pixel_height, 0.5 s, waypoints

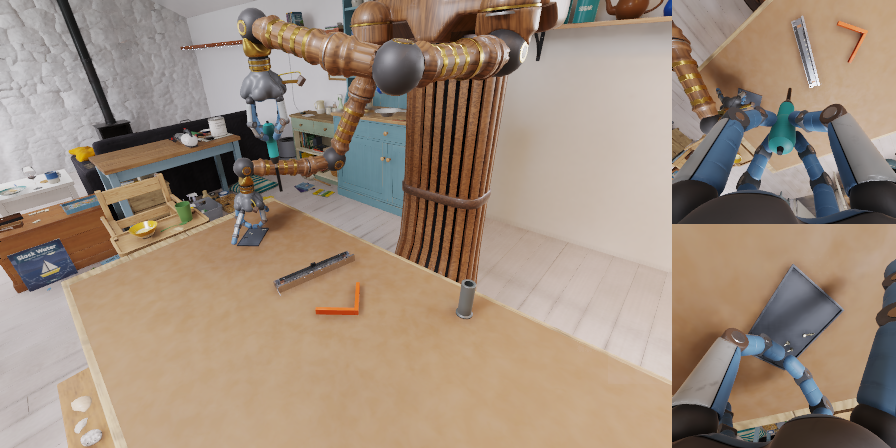R -425 702 1266, -8 100 2, -96 -9 28, 4, tips 0 -12 163, 146 0 157, 0 12 163, -146 0 157. L -218 236 1010, -3 100 9, 82 8 -56, 29, tips 0 23 177, 23 -4 179, -3 -26 180, -24 1 176. Base. Camera 737, -4 49 87, 100 7 0

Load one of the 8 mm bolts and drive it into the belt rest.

R252231010500498500501t500500500i500500500m500500500r500500500 L269132503500500500485t499470480i459502470m500542472r544500465 B500500500
